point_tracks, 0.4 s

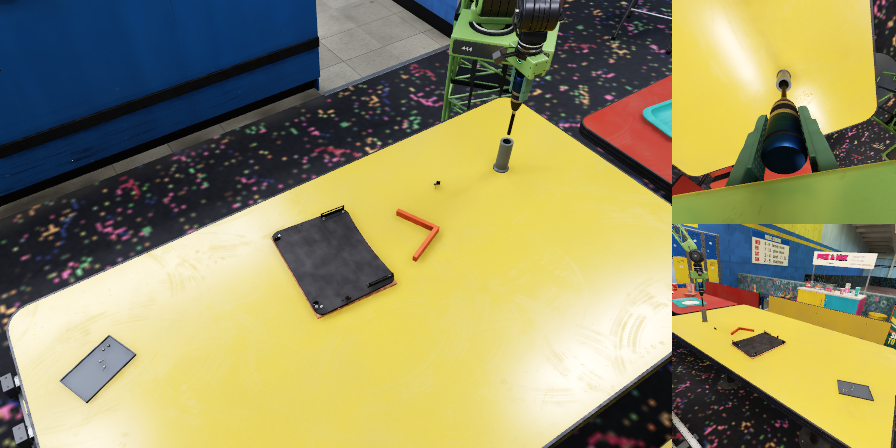R 500 -354 1593, 3 68 74, -38 -67 63, 36. Base. Camera 1971, -3 -68 -73
0: (526.3, 55.5, 1.504)
1: (523.0, 99.8, 1.575)
2: (511.2, 89.0, 1.610)
base: (0.000, 0.000, 0.000)

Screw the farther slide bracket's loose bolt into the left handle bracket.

0: (527.1, 52.4, 1.498)
1: (519.9, 93.5, 1.579)
2: (515.6, 89.6, 1.592)
